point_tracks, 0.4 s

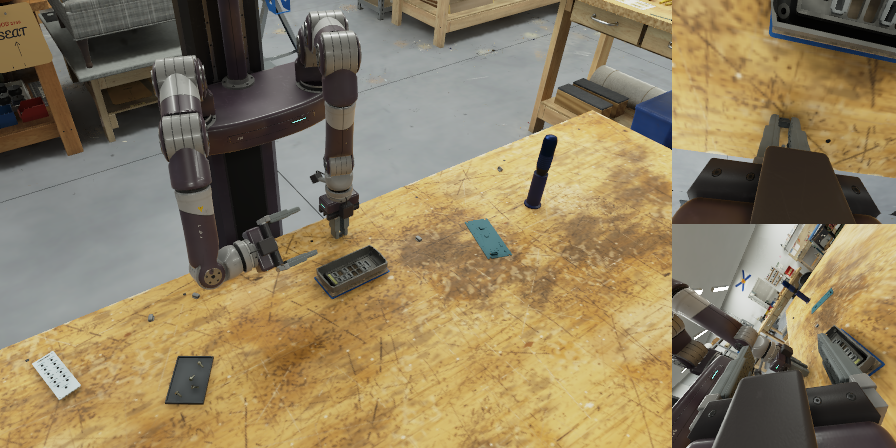R -75 19 1246, 85 -35 40, 38 93 0, 92. L 9 19 1508, 1 76 65, -85 35 -40, 16. Base. Camera 1767, 0 -76 -65
0: (252.1, 251.3, 1.198)
1: (291.6, 208.2, 1.246)
2: (310.5, 254.8, 1.246)
10: (338.0, 194.6, 1.431)
11: (332.5, 232.4, 1.501)
12: (343.9, 227.7, 1.516)
base: (0.000, 0.000, 0.000)

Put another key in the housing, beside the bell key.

0: (251.9, 251.3, 1.198)
1: (291.5, 208.2, 1.246)
2: (310.4, 254.8, 1.246)
10: (340.9, 188.4, 1.410)
11: (337.7, 227.5, 1.478)
12: (344.3, 225.2, 1.486)
